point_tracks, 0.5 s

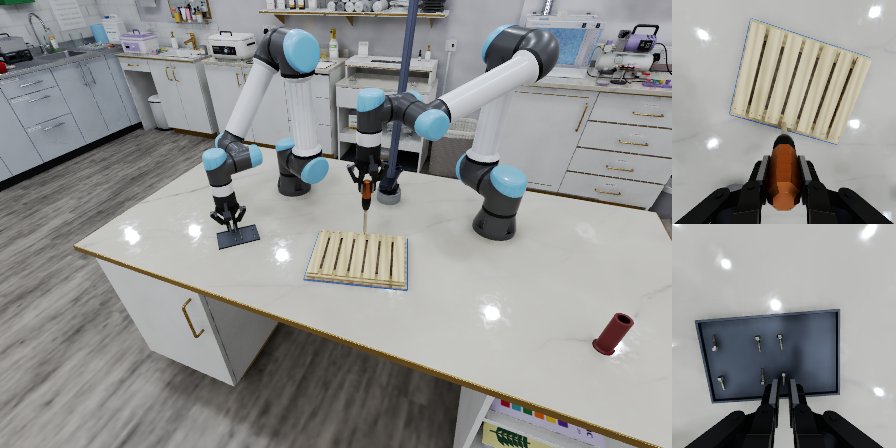R -387 7 1289, 3 80 60, -96 19 -21, 10. L 100 -124 1121, 2 80 59, -99 9 -9, 29. Camera 805, -3 -80 -60
0: (224.0, 197.7, 1.217)
1: (235.2, 224.1, 1.292)
2: (227.0, 225.6, 1.285)
10: (367.3, 150.4, 1.050)
11: (358.5, 185.3, 1.119)
12: (373.3, 184.2, 1.123)

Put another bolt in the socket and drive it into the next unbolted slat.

0: (224.6, 199.4, 1.220)
1: (235.5, 225.6, 1.296)
2: (227.3, 227.1, 1.289)
10: (367.3, 150.5, 1.051)
11: (361.3, 185.2, 1.121)
12: (370.4, 184.5, 1.124)
